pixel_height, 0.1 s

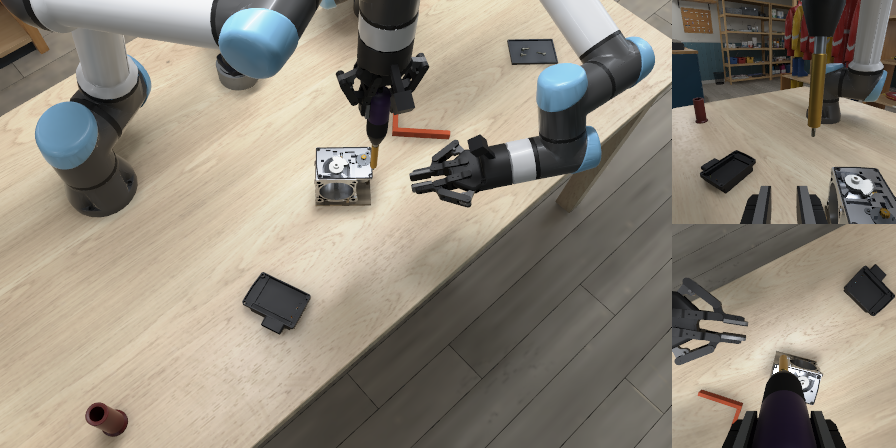R 66 745 591, 0 100 1, -96 0 -27, 35. L 160 944 572, -97 24 -9, -9 -2 100, 17. Camera 1163, 0 89 46, 100 0 0

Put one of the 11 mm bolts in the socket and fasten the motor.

R372094393500500500488 L440165214503500487500
